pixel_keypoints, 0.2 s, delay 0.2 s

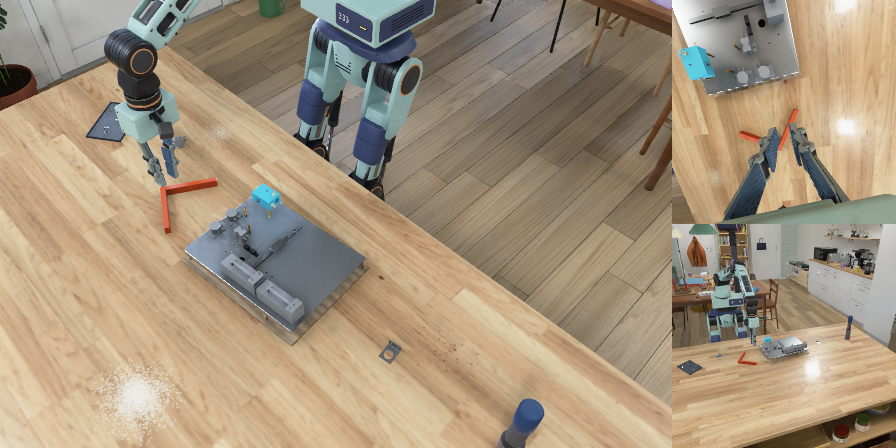R -352 -107 1211, -1 65 76, -62 59 -52, 21. Base. Camera 1765, 0 -66 -75

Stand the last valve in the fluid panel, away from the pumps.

R316340518338402513320420511 B500500500
